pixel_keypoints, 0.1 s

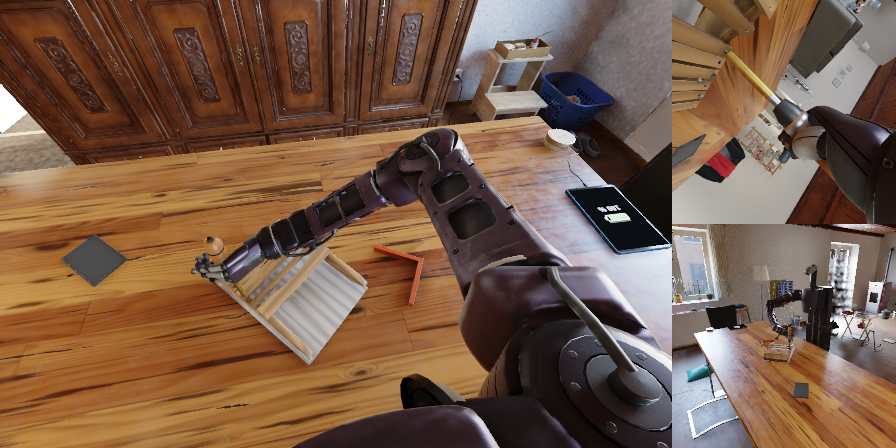R -249 69 572, -95 -17 25, -26 86 -44, 0, tips 15 59 95, 17 63 106, 4 35 102, -10 50 101, -20 74 92. Base. Head -24 53. Camera 689, 0 -60 -80

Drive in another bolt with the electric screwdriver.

R428571505375545504371559504t503519485i500491499m500497498r499503501l504502499 B500500500
